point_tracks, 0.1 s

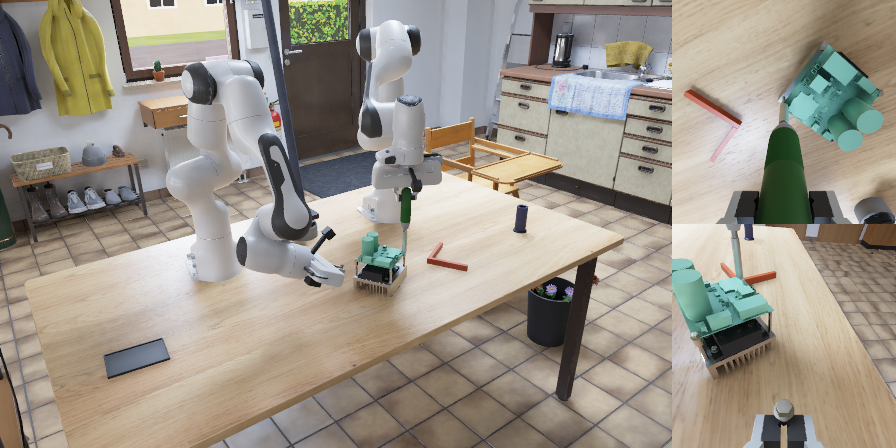R 6 125 1429, 84 21 51, 45 28 -85, 4. L 205 -80 1547, 3 91 41, -99 9 -14, 30. Camera 845, -3 -91 -41
0: (298.3, 261.4, 1.368)
1: (335.1, 267.7, 1.439)
2: (339.1, 270.8, 1.419)
10: (406.6, 155.8, 1.498)
11: (397.0, 196.2, 1.543)
12: (413.7, 194.8, 1.550)

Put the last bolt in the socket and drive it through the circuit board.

0: (308.5, 267.3, 1.384)
1: (347.0, 266.0, 1.448)
2: (350.9, 269.8, 1.428)
10: (406.4, 157.4, 1.500)
11: (402.0, 197.3, 1.548)
12: (408.7, 196.7, 1.551)
